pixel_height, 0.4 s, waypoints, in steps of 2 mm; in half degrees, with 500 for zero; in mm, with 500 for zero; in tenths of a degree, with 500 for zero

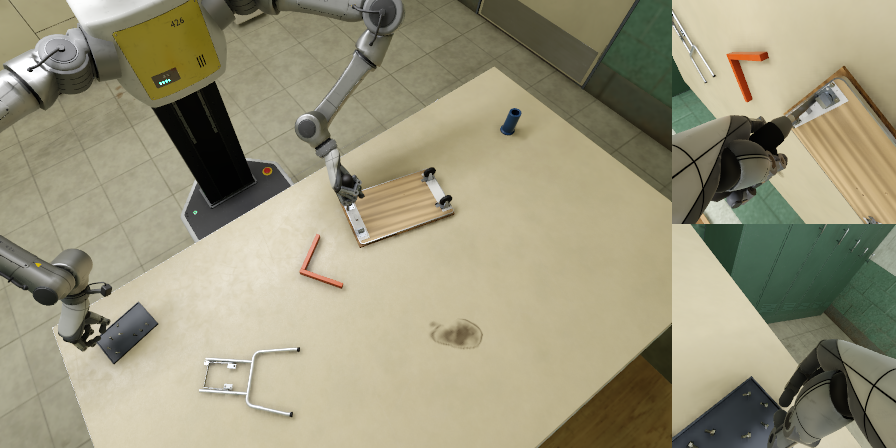R -678 1080 261, 9 100 0, -43 4 -90, 0, tips 18 40 122, 19 62 124, 7 47 80, -11 43 71. L 43 1002 657, 93 33 -17, 32 -49 81, 0, tips 25 -82 121, 25 -83 100, 6 -53 87, -12 -40 78. Base. Camera 1894, -4 88 47, 100 5 0

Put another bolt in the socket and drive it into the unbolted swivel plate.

R103335401t500501500i499500500m500500500r500500500 L367185446501500499500t504485489i500506499m500500496r499499495 B500499500
